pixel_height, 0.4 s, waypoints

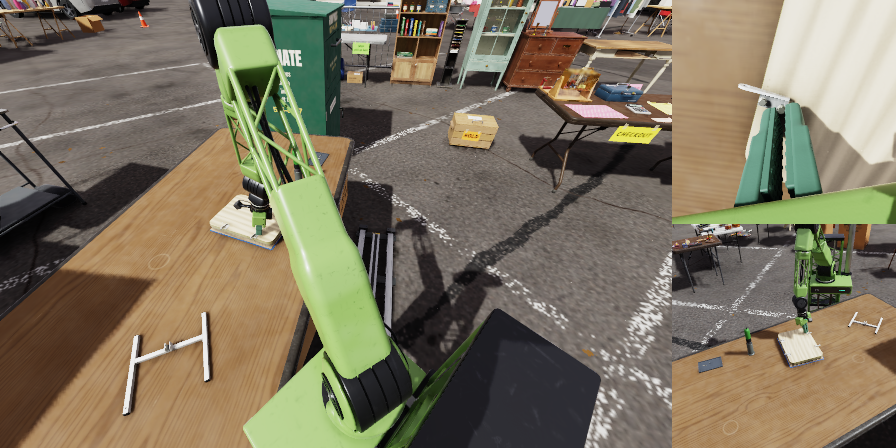R -310 747 694, -22 97 -5, -18 1 98, 6. Base. Camera 790, 0 71 71, 100 0 0

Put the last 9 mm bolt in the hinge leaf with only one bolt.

R258233041500500500499 B500500500
